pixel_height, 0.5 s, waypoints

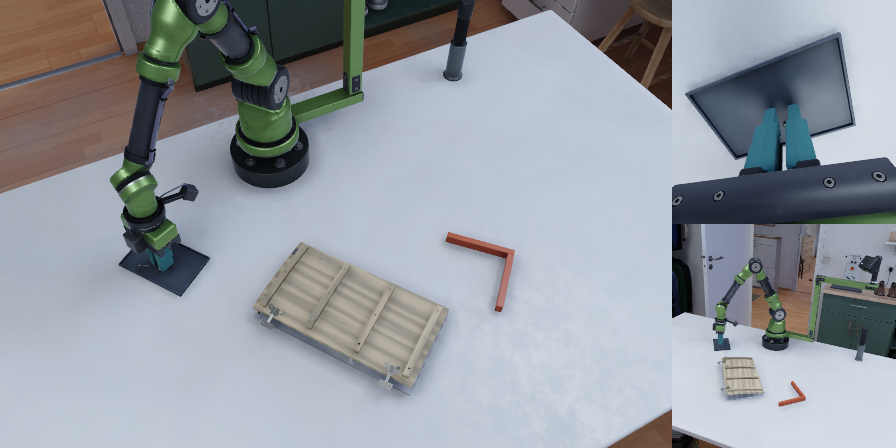R -335 942 602, -3 100 -4, 79 0 -61, 11. Camera 967, 0 81 59, 100 0 0

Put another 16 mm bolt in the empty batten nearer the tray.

R162261015500500500489
